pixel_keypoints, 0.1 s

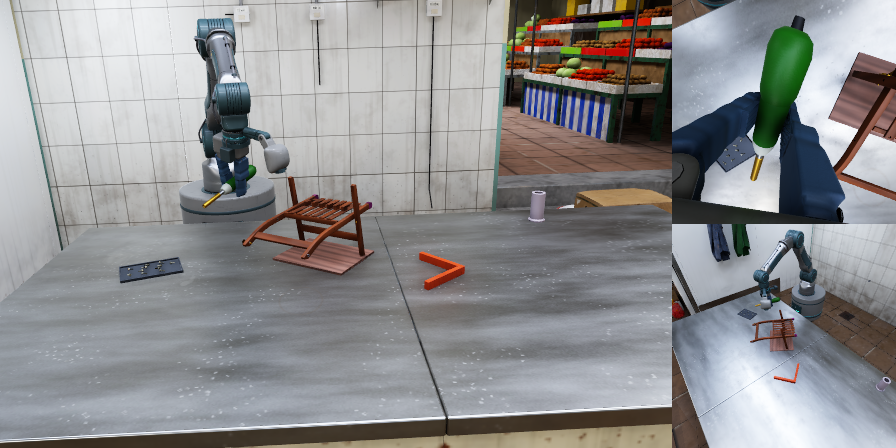R -253 -89 1418, -3 84 54, 86 30 -42, 25. Base. Camera 534, -3 -95 -32

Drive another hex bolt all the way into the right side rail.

R390394476397454478401458482
